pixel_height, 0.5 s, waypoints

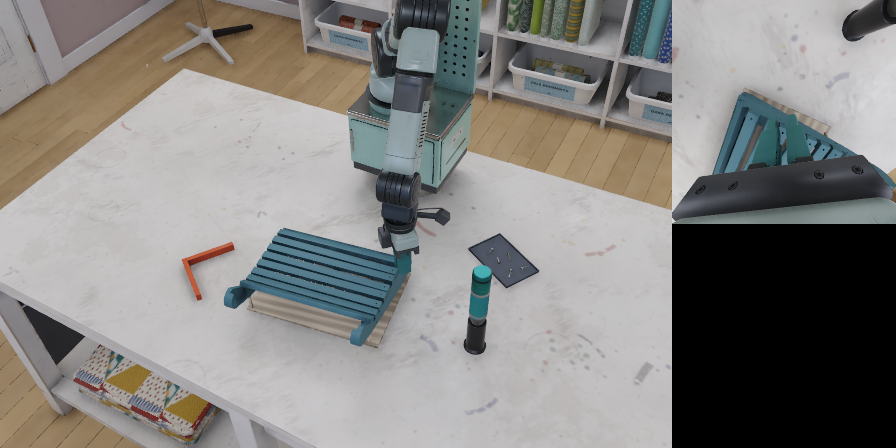R 61 1140 1046, 3 100 0, 23 -1 -97, 13. Camera 1272, -5 69 72, 100 7 0

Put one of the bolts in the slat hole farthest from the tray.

R452254105500429501500
